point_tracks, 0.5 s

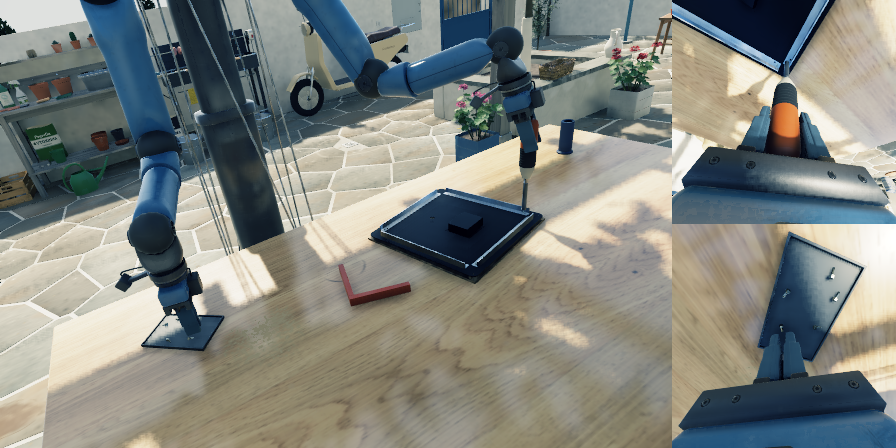R -293 207 853, 15 86 49, -28 -44 85, 8. L 448 -187 955, 42 85 33, 48 -51 71, 39. Base. Camera 1342, -16 -86 -49
0: (171.1, 277.9, 0.794)
1: (191.3, 329.0, 0.841)
2: (191.6, 320.1, 0.865)
10: (516.6, 91.4, 0.916)
11: (532.9, 136.6, 0.976)
12: (529.2, 146.2, 0.934)
base: (0.000, 0.000, 0.000)

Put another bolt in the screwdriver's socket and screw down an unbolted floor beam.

0: (174.8, 286.6, 0.804)
1: (194.6, 336.8, 0.851)
2: (194.7, 327.5, 0.876)
10: (516.7, 91.5, 0.917)
11: (532.8, 137.4, 0.974)
12: (529.7, 145.4, 0.939)
